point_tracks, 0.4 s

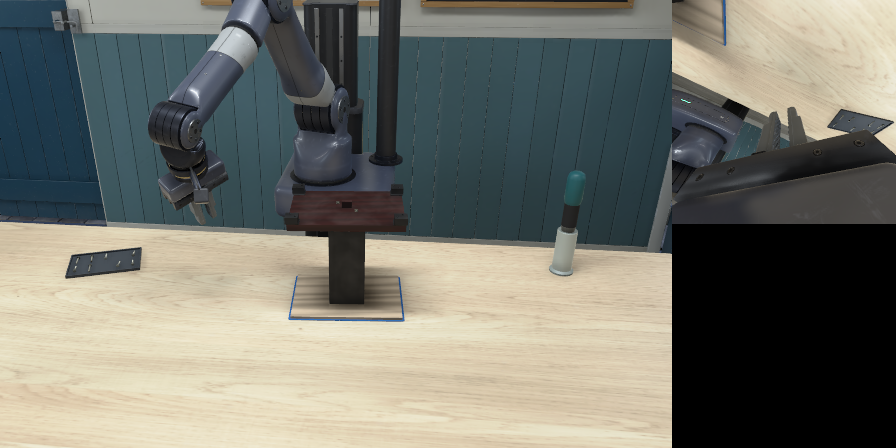R -247 -19 1182, 5 62 78, -76 53 -37, 14. Base. Camera 649, -1 -90 -43
0: (189.6, 169.2, 1.089)
1: (211.9, 208.4, 1.189)
2: (197.0, 217.7, 1.176)
base: (0.000, 0.000, 0.000)

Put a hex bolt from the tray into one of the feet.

0: (157.2, 195.4, 1.118)
1: (177.8, 223.8, 1.228)
2: (161.4, 230.6, 1.219)
